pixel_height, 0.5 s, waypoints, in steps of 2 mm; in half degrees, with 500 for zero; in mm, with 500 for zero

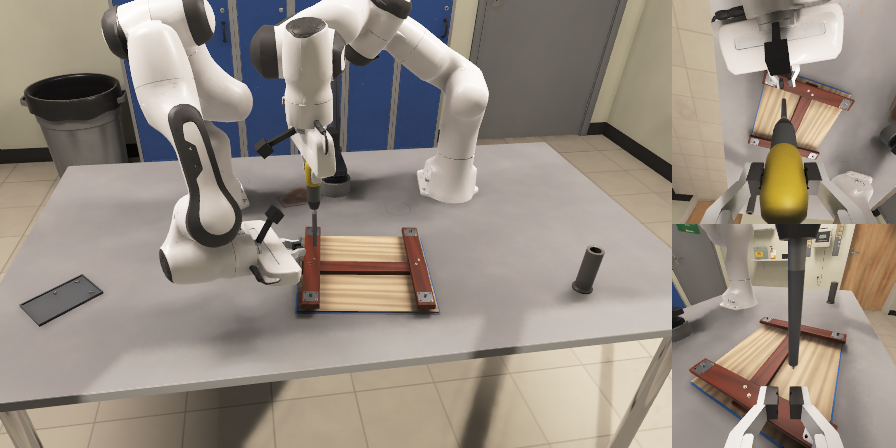R -71 674 926, 87 17 47, 47 3 -88, 9. L -38 487 933, 3 100 2, -33 0 94, 34. Camera 1576, 1 55 84, 100 -2 0

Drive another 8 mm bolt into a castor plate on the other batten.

R246253444514510541501 L300210506500500501466
